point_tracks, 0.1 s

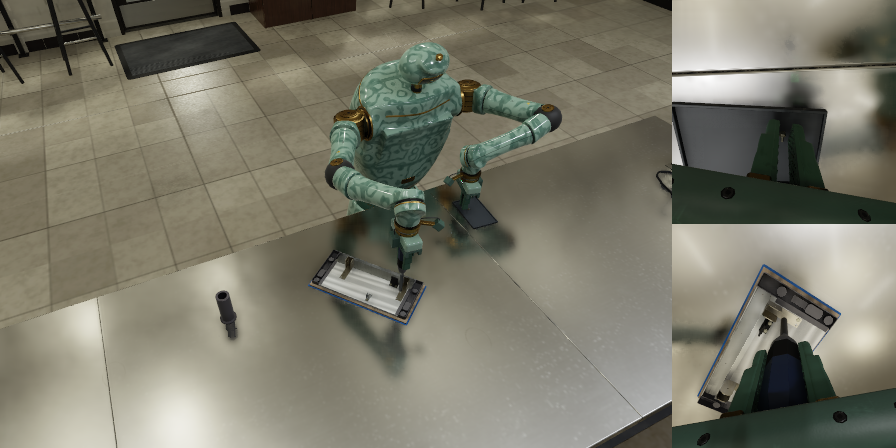R 189 102 1394, 2 73 68, 28 65 -70, 30. L 456 -70 1773, 2 72 69, -16 -68 72, 11. Base. Camera 1192, -2 -73 -68
0: (405.8, 228.6, 1.312)
1: (399.3, 253.4, 1.411)
2: (406.0, 265.9, 1.376)
10: (468.4, 176.8, 1.690)
11: (461.4, 200.5, 1.784)
12: (464.4, 206.2, 1.762)
base: (0.000, 0.000, 0.000)

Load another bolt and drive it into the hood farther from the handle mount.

0: (405.7, 228.8, 1.312)
1: (401.2, 257.2, 1.401)
2: (403.9, 262.3, 1.387)
10: (468.0, 177.3, 1.693)
11: (461.1, 201.0, 1.787)
12: (464.1, 206.7, 1.765)
